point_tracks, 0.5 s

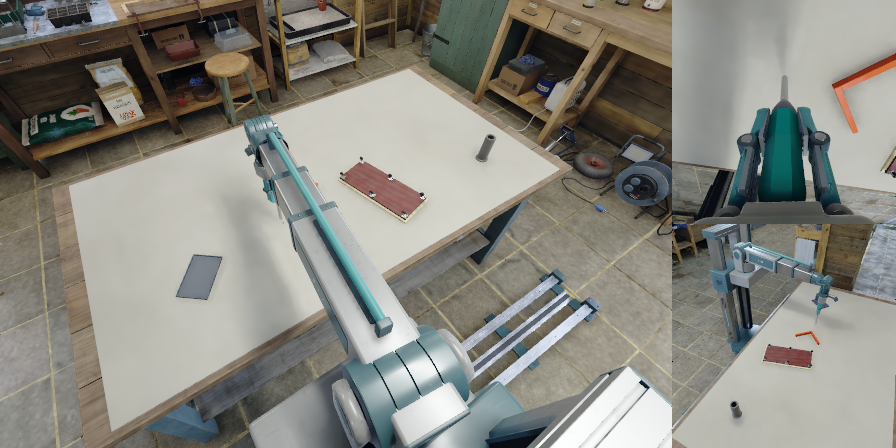R -189 -95 1024, 4 66 75, 68 -57 46, 28. Base. Camera 902, 0 -61 -79
0: (267.4, 162.4, 0.934)
1: (269.0, 196.9, 1.013)
2: (280.6, 188.9, 1.035)
base: (0.000, 0.000, 0.000)

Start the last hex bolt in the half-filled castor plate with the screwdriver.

0: (269.3, 165.6, 0.935)
1: (274.1, 197.3, 1.021)
2: (279.0, 193.9, 1.030)
